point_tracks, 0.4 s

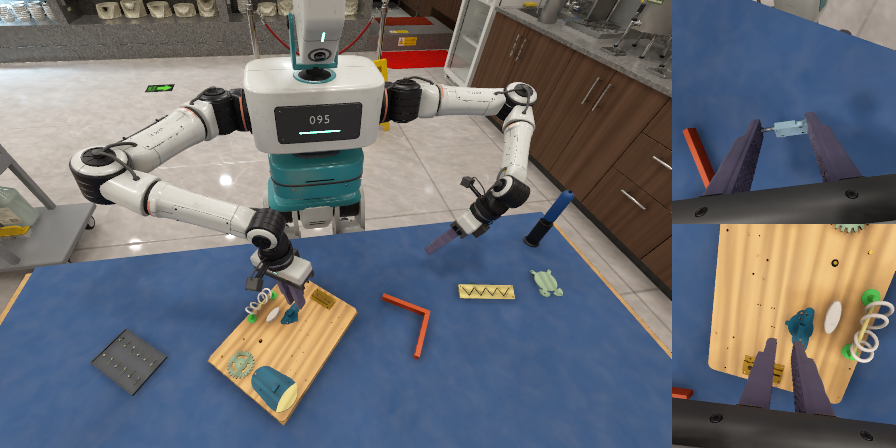R -99 189 743, 12 70 71, -87 -27 41, 18. L 292 63 889, -45 53 71, 67 -32 67, 52. Base. Camera 768, 2 -68 -73
0: (283.3, 271.2, 0.658)
1: (301.3, 302.6, 0.735)
2: (288.7, 296.8, 0.751)
10: (464.7, 222.7, 0.803)
11: (439.1, 240.0, 0.913)
12: (428.2, 249.0, 0.865)
base: (0.000, 0.000, 0.000)

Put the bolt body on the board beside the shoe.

0: (281.9, 247.0, 0.620)
1: (321.3, 278.7, 0.676)
2: (304.7, 280.1, 0.701)
10: (453.7, 240.5, 0.758)
11: (414.2, 249.7, 0.852)
12: (408.9, 260.3, 0.801)
